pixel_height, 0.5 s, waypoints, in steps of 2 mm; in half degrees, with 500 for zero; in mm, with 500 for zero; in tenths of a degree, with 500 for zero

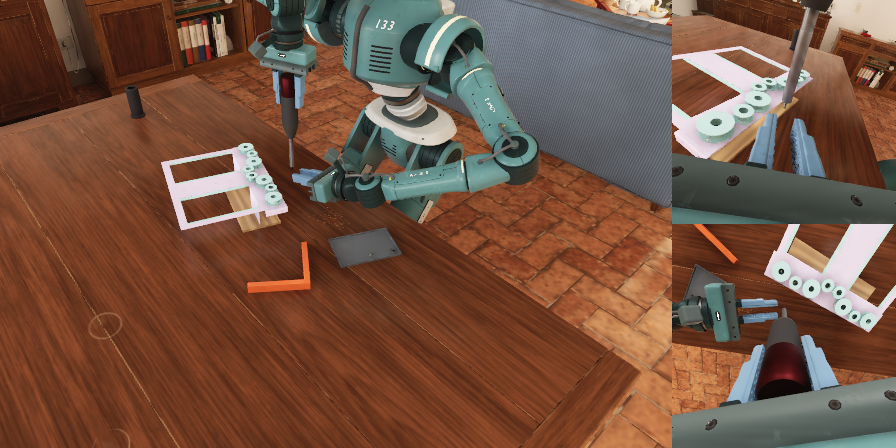R -91 492 1021, 0 100 0, -90 0 44, 38. L -69 682 1006, -76 24 61, 62 0 78, 17. Base. Camera 1554, 1 64 77, 100 -2 0

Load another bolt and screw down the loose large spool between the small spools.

R256105519500500500490 L278174438482500477500
